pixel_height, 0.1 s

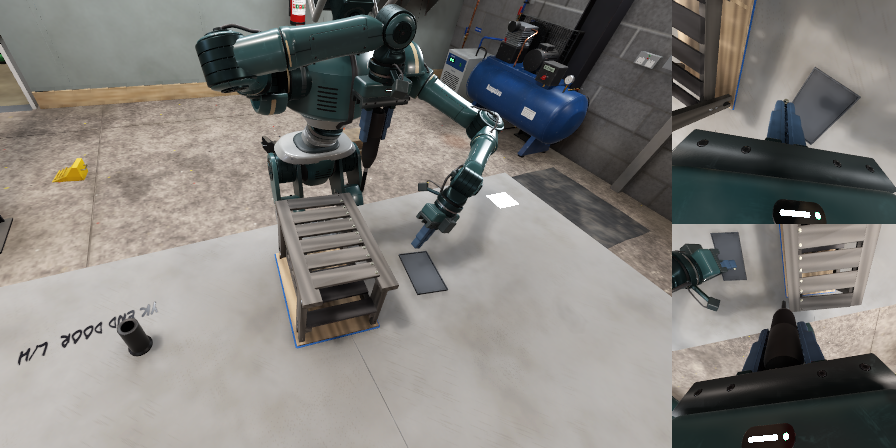R 117 337 653, -1 100 0, -91 -1 -42, 37. L 292 625 605, -36 92 -17, 81 40 43, 2. Base. Camera 735, 7 69 72, 99 -10 0

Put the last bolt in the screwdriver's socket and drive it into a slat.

R391128412500500500464 L414231135506470530498 B500500500
